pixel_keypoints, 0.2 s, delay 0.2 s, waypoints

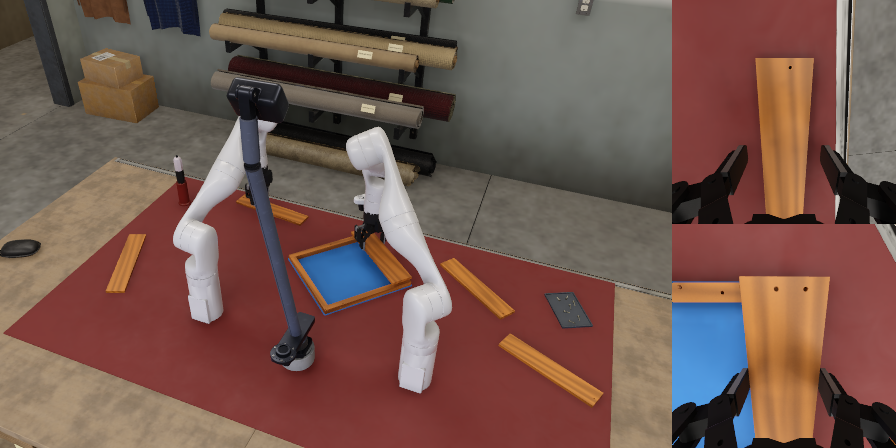R 127 62 2024, -1 79 61, 90 -26 36, 71. L -290 -105 2240, -1 80 60, 49 -52 70, 77. Camera 2074, 1 -80 -60

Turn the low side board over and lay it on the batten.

R537487502525533502546523501 L421425506431455506416473506
